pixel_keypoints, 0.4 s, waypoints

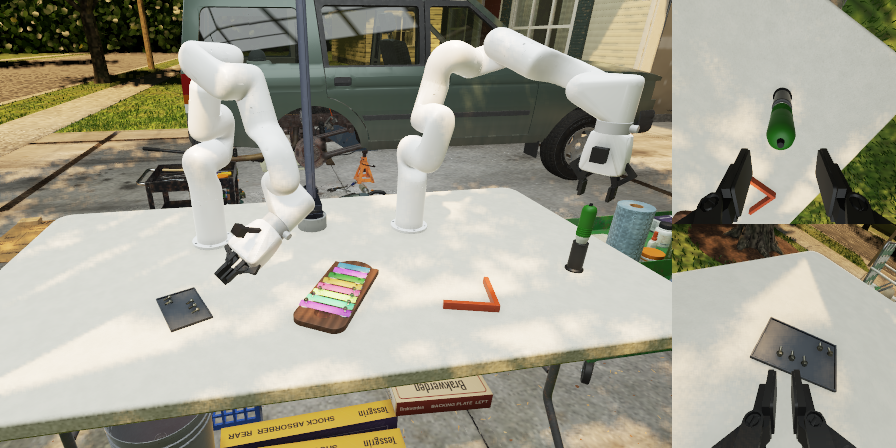R -264 117 1009, -67 68 -29, -73 -53 44, 14. L 674 -88 1073, 0 91 41, 64 31 -70, 60. Camera 1360, 0 -91 -41

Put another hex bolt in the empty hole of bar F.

R406527508373581502366572509 L769380500
